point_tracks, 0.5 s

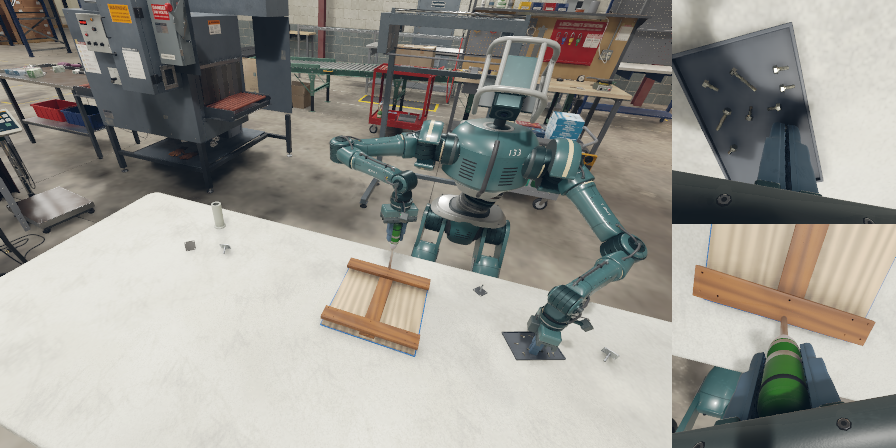R 201 44 1111, -4 83 56, -98 6 -16, 31. L 581 368 958, -4 83 56, -42 50 -76, 2. Base. Camera 1595, 4 -82 -56
0: (399.2, 205.7, 1.044)
1: (401.0, 235.4, 1.115)
2: (386.7, 236.4, 1.107)
10: (549.8, 321.4, 0.890)
11: (533.1, 351.1, 0.949)
12: (532.8, 345.3, 0.966)
base: (0.000, 0.000, 0.000)

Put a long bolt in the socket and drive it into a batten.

0: (399.0, 207.1, 1.047)
1: (396.7, 237.0, 1.115)
2: (391.1, 237.4, 1.112)
10: (552.8, 311.4, 0.879)
11: (530.9, 340.4, 0.942)
12: (530.5, 335.1, 0.957)
